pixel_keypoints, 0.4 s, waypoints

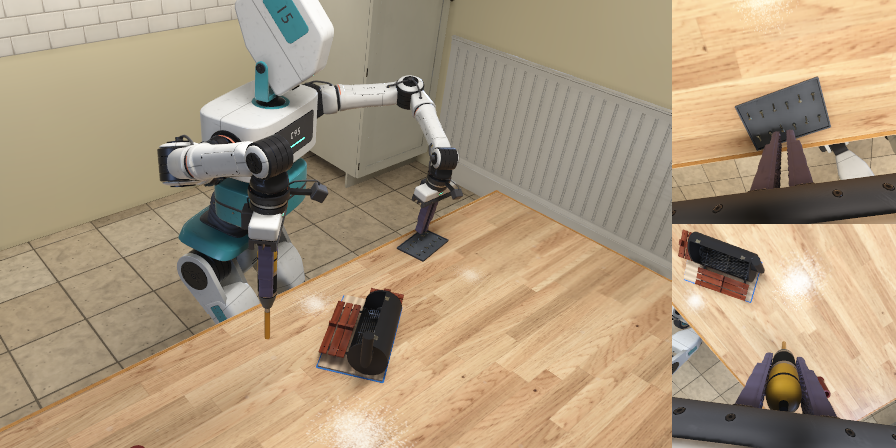R -124 107 1141, -7 83 55, -7 55 -83, 36. L 262 11 1897, -16 75 64, -77 31 -56, 9. Base. Camera 1094, 6 -83 -55

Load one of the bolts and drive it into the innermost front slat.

R432504500433572496429596503 L599474491583523489592516493 B500500500
